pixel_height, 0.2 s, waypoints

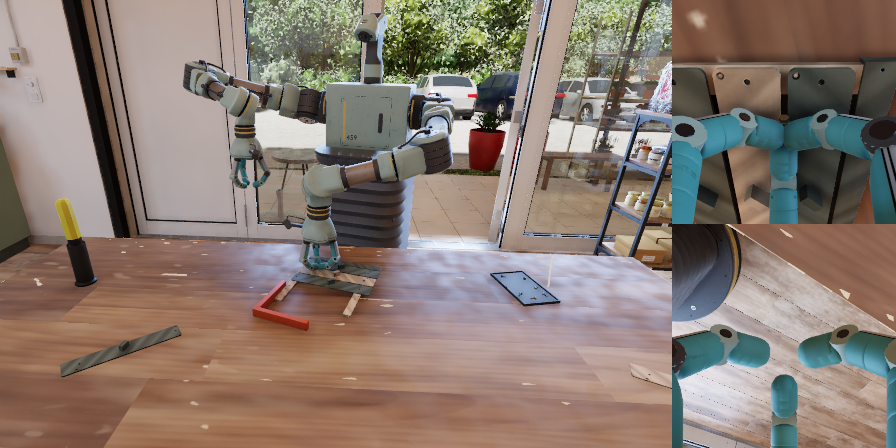R -255 338 1092, 0 100 0, -100 0 2, 21, tips 0 -19 133, 16 9 132, -16 10 133. L -37 500 893, 0 100 0, -19 0 98, 0, tips 0 8 133, 7 -4 134, -6 -4 134. Base. Camera 511, 1 38 92, 100 -2 0

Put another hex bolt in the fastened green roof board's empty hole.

R248186174500500500501t500500500i500500500m499499500 L318267011500500500504t500503499i502499499m497499499 B500500500
